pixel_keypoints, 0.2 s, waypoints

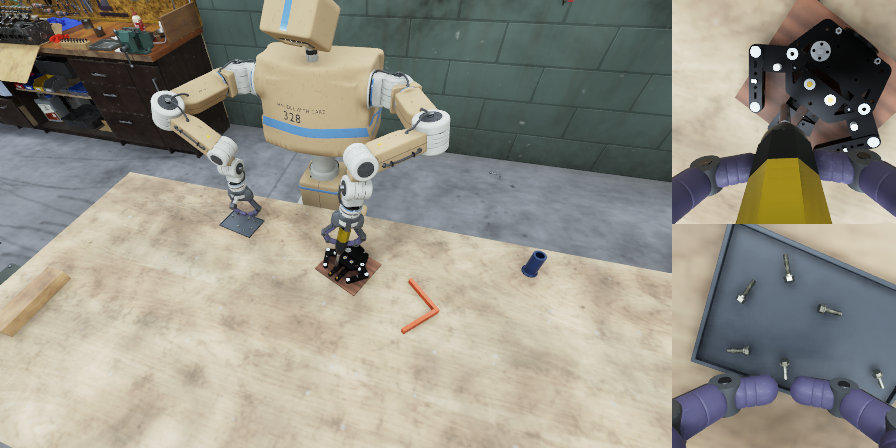R -342 -33 1271, 5 68 73, -99 -8 14, 7, tips 0 -12 130, 0 11 131. L 16 63 998, -15 66 73, 99 13 9, 28, tips 0 23 130, 0 -22 130. Base. Camera 916, -5 -68 -73

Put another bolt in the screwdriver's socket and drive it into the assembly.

R404452500414486501410486500t500500500i500500500 L522492503514532501503529499t500485492i500524486 B500500500
